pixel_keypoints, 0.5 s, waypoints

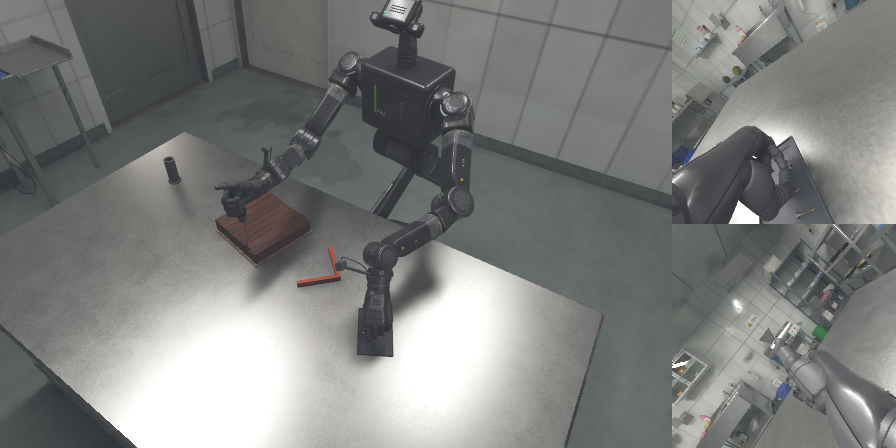R -266 -36 1216, 11 66 -74, -99 6 -9, 0, tips 66 94 79, 22 48 75, 5 43 73, -11 41 71, -29 45 73. L 89 298 1220, -1 77 64, 8 -64 77, 0, tips 18 -39 106, 19 -52 108, 6 -45 64, -10 -42 57, -22 -42 52. Base. Camera 1059, 1 -73 -68

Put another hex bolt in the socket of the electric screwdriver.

R402441502404481503397482503t498501500i500500498m500502497r500501497l500500499 L535620500532657502532670497t500497498i501504498m500500499r500500500l500500500 B500500500
